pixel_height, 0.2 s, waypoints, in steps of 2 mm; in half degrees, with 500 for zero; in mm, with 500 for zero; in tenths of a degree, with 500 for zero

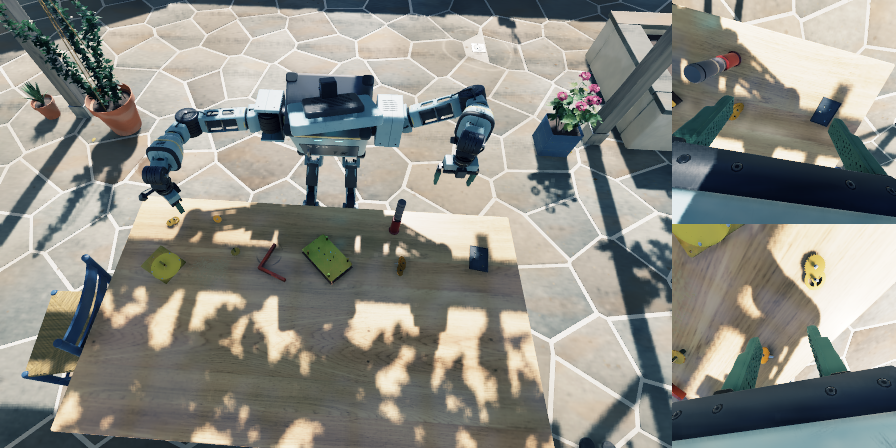R -659 1269 822, 1 100 0, -72 1 70, 52. L 433 1070 803, 0 100 0, 100 0 -6, 110. Base. Camera 2187, 0 86 50, 100 0 0

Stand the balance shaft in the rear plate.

R168205452500506500500 L451181558 B500500500
